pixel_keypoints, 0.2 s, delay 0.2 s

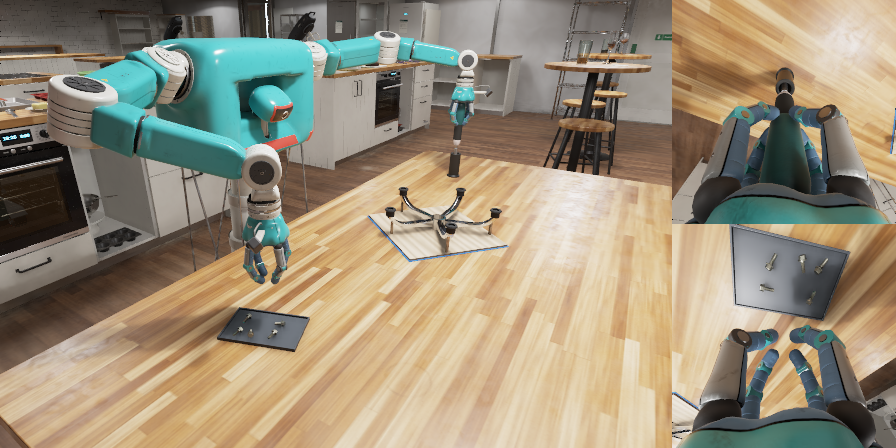R -129 97 824, 0 91 41, -68 -30 67, 22, tips 0 -18 123, 17 0 123, 0 18 123, -18 0 123. L 460 -378 1586, 0 91 41, 62 32 -71, 25, tips 0 17 122, 16 0 122, 0 -22 122, -23 0 123. Base. Camera 512, 0 -91 -41

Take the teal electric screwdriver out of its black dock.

R429488500438579502428568498t500500500i500500500m500500500r500500500 L628271484627324488621322481t500478487i472500480m500531481r532500481
